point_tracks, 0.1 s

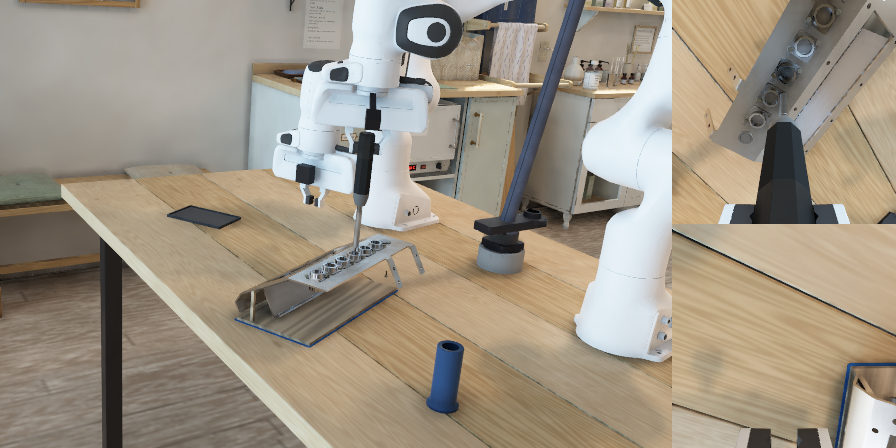R -46 -51 1639, -8 95 30, 84 23 -48, 13. L 52 -135 1355, -9 94 32, -100 -8 -4, 28. Camera 595, 8 -95 -31
0: (317.5, 142.8, 1.602)
1: (306.7, 197.0, 1.647)
2: (319.7, 200.3, 1.631)
10: (372.4, 76.3, 1.316)
11: (351.4, 144.2, 1.354)
12: (378.8, 146.6, 1.356)

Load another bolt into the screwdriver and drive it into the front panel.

10: (372.6, 74.5, 1.315)
11: (359.6, 143.2, 1.354)
12: (371.0, 144.2, 1.354)
